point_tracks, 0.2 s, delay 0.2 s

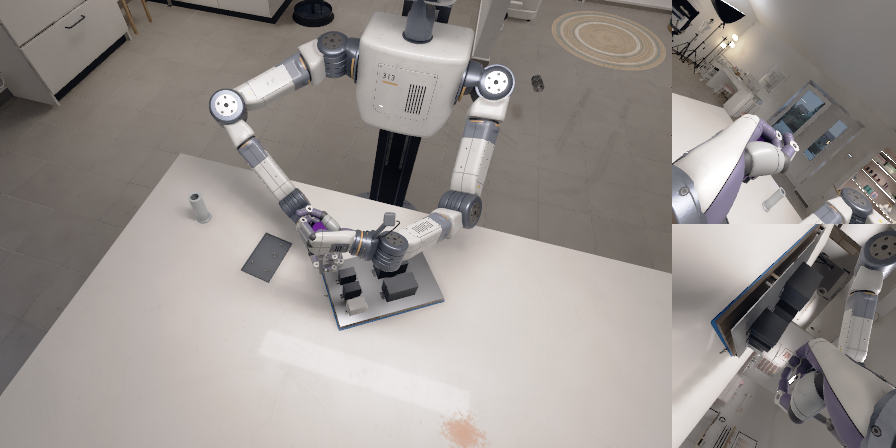R -27 130 1018, -6 89 -46, 100 8 3, 0, tips 18 40 106, 19 53 107, 7 44 67, -10 42 59, -21 41 54. L -82 -27 852, -68 -64 35, 70 -44 56, 0, tips 38 -65 101, 20 -36 72, 6 -34 72, -9 -30 70, -22 -31 70. Base. Camera 1784, 2 -56 -83
0: (328.0, 231.4, 1.072)
1: (321.4, 271.1, 1.017)
2: (328.8, 271.7, 1.018)
3: (0.018, 0.040, 0.106)
4: (0.019, 0.053, 0.107)
5: (0.007, 0.044, 0.067)
6: (-0.010, 0.042, 0.059)
7: (-0.021, 0.041, 0.054)
10: (335.0, 246.3, 0.810)
11: (302.1, 209.0, 0.858)
12: (295.4, 212.8, 0.847)
13: (0.038, -0.065, 0.101)
14: (0.020, -0.036, 0.072)
15: (0.006, -0.034, 0.072)
16: (-0.009, -0.030, 0.070)
17: (-0.022, -0.031, 0.070)
base: (0.000, 0.000, 0.000)

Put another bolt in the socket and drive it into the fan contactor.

0: (324.2, 234.9, 1.064)
1: (317.0, 275.2, 1.009)
2: (324.5, 275.8, 1.010)
3: (0.018, 0.042, 0.105)
4: (0.020, 0.050, 0.105)
5: (0.007, 0.044, 0.066)
10: (335.3, 245.8, 0.809)
11: (302.3, 208.7, 0.857)
12: (295.5, 212.5, 0.846)
13: (0.034, -0.069, 0.099)
14: (0.022, -0.043, 0.054)
15: (0.005, -0.041, 0.051)
16: (-0.011, -0.041, 0.046)
17: (-0.023, -0.041, 0.045)
